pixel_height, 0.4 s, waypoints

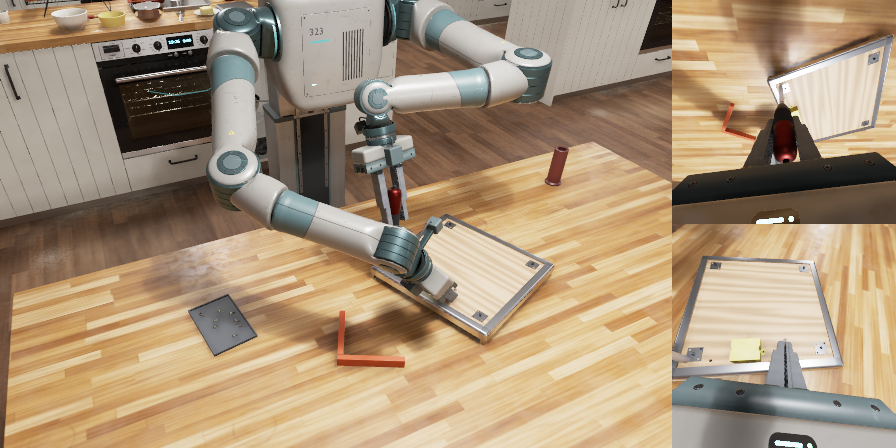R 240 773 814, 53 77 37, 57 0 -82, 2. L 125 643 917, 20 93 -29, 82 0 57, 32. Camera 820, 0 58 81, 100 0 0

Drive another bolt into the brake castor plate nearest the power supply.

R448294045500500500498 L397205208500499500490
